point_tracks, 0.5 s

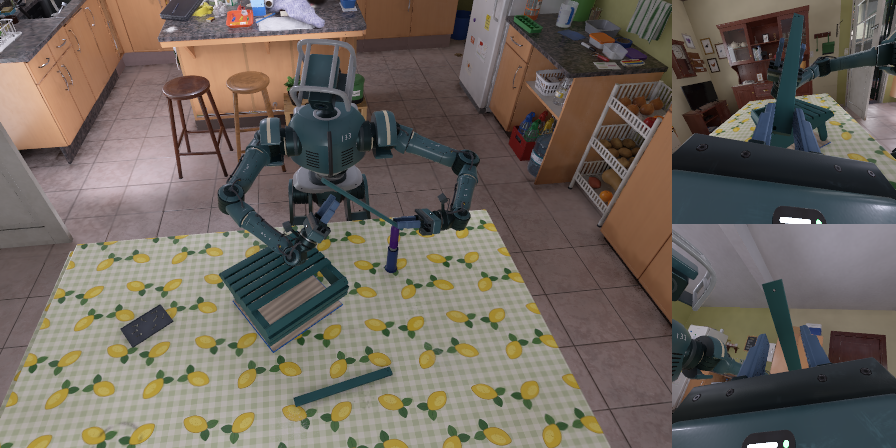R -9 -66 1318, 57 -80 -20, 21 38 -90, 44. L 200 -3 1390, -98 6 -20, -21 -38 90, 25. Base. Camera 1283, -2 -72 -70
0: (310.0, 232.5, 1.342)
1: (330.0, 197.5, 1.347)
2: (334.3, 204.5, 1.289)
10: (433.0, 219.6, 1.414)
11: (395.4, 219.3, 1.411)
12: (400.3, 224.6, 1.370)
base: (0.000, 0.000, 0.000)

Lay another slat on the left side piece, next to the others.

0: (314.1, 225.4, 1.335)
1: (334.0, 190.1, 1.341)
2: (338.4, 196.7, 1.282)
10: (433.0, 219.6, 1.414)
11: (396.7, 220.6, 1.399)
12: (398.9, 223.0, 1.381)
